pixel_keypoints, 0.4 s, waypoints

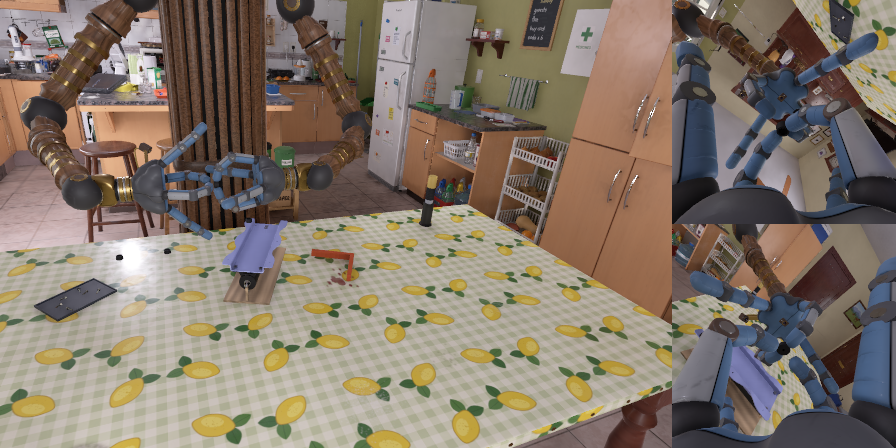R -315 -103 1048, 92 -11 37, 38 41 -83, 28, tips 0 -24 163, 141 0 162, 0 24 163, -146 0 158. L -308 -99 1049, -92 12 -36, -5 91 42, 14, tips 0 17 163, 132 0 169, 0 -18 162, -138 0 164. Base. Camera 1394, 6 -91 -42

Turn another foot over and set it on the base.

R308444496359440503361451496t500500500i505500496m500500500r501500501 L428433487384461498381451502t500498499i506500495m500502498r500500500 B500500500
